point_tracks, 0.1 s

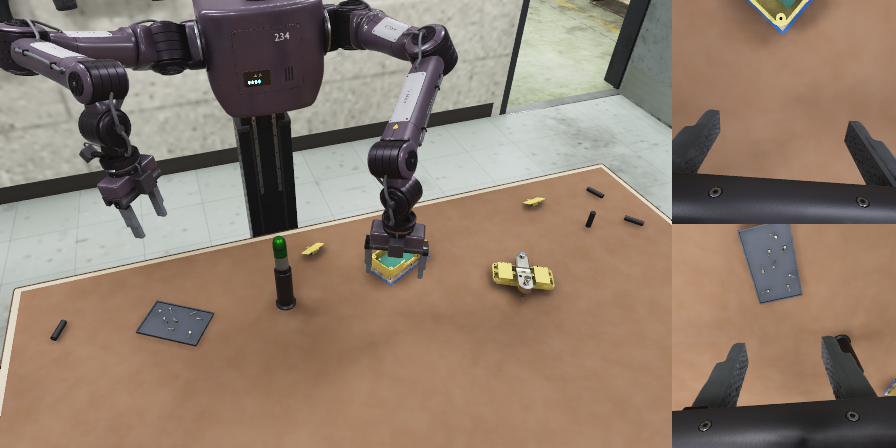R -366 -6 1062, 17 79 59, 38 -61 70, 60. L 129 99 1193, 1 76 65, 99 10 -13, 103. Base. Camera 1736, -1 -76 -65
0: (124.3, 168.2, 0.991)
1: (135.7, 232.6, 1.034)
2: (161.0, 208.1, 1.090)
10: (397.2, 227.2, 1.114)
11: (421.5, 271.2, 1.185)
12: (365.8, 265.0, 1.201)
base: (0.000, 0.000, 0.000)

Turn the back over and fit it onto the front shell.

0: (124.4, 168.2, 0.991)
1: (135.8, 232.6, 1.034)
2: (161.0, 208.0, 1.090)
10: (397.3, 227.2, 1.115)
11: (421.0, 271.3, 1.186)
12: (366.7, 264.9, 1.202)
